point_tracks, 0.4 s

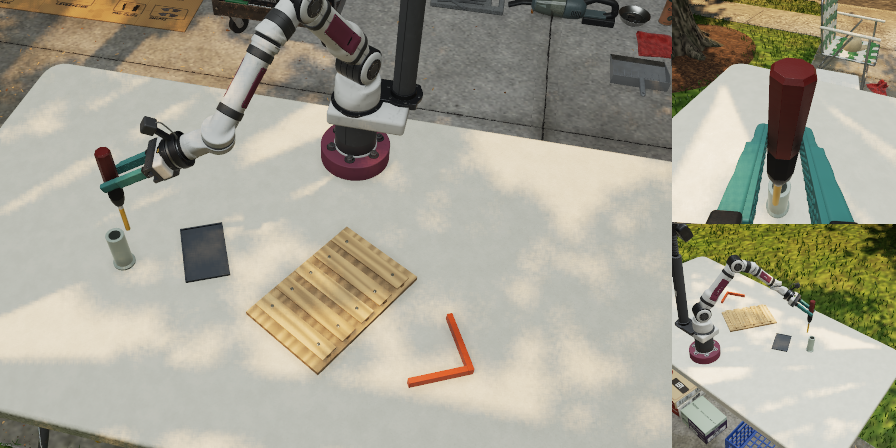R -431 -85 1328, -90 31 30, -5 -76 65, 28. Camera 1241, 1 -63 -77
0: (160.6, 157.1, 1.292)
1: (106.3, 187.6, 1.312)
2: (110.4, 169.7, 1.343)

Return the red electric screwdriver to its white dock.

0: (143.0, 161.9, 1.298)
1: (90.4, 186.3, 1.328)
2: (92.3, 178.6, 1.341)
